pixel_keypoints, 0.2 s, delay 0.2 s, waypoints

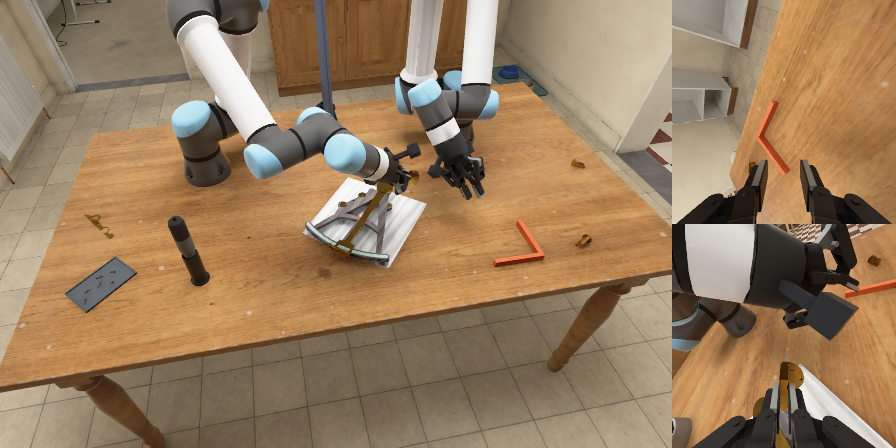R 173 -126 1072, 57 6 82, 33 90 -29, 8. L 350 -89 1078, 49 85 21, -48 6 88, 34. Camera 1625, -3 -69 -72

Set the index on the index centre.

R549390534558417539562423539 L647416459659464488673469497
